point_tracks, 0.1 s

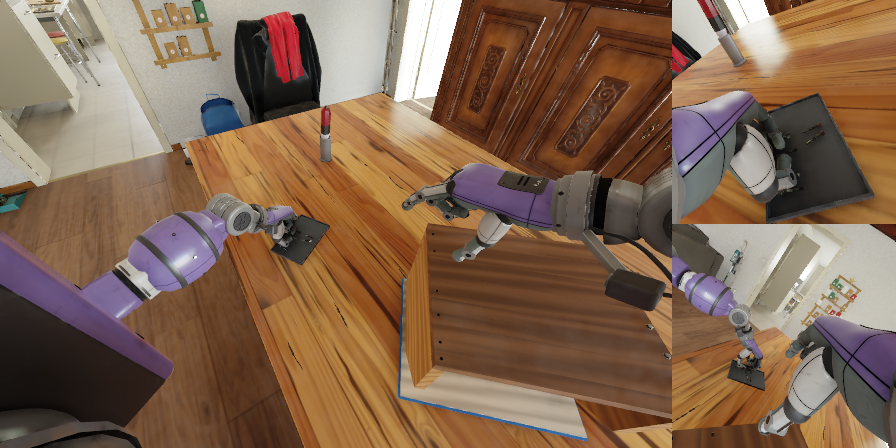R 138 6 370, -31 43 85, -69 -72 11, 57, tips 14 -2 124, 15 96 125, 6 43 74, -10 40 66. L -119 39 720, 22 68 70, -33 73 -60, 1, tips 17 -35 107, 18 -59 108, 6 -43 74, -10 -40 66. Base. Head 29 47. Camera 555, 0 -68 -73
0: (507.9, 178.2, 0.269)
1: (454.1, 247.5, 0.366)
2: (413.9, 208.0, 0.375)
3: (0.014, -0.002, 0.124)
4: (0.015, 0.096, 0.125)
5: (0.006, 0.043, 0.074)
6: (-0.010, 0.040, 0.066)
10: (274.5, 205.1, 0.636)
11: (289.4, 240.4, 0.713)
12: (292.8, 234.4, 0.726)
13: (0.017, -0.035, 0.107)
14: (0.018, -0.059, 0.108)
15: (0.006, -0.043, 0.074)
16: (-0.010, -0.040, 0.066)
base: (0.000, 0.000, 0.000)
head: (0.507, 0.824)

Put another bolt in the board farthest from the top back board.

0: (507.9, 178.3, 0.269)
1: (454.1, 247.4, 0.366)
2: (413.9, 208.0, 0.375)
3: (0.014, -0.003, 0.124)
10: (274.7, 206.3, 0.639)
11: (289.6, 241.3, 0.716)
12: (292.9, 235.4, 0.729)
14: (0.018, -0.058, 0.108)
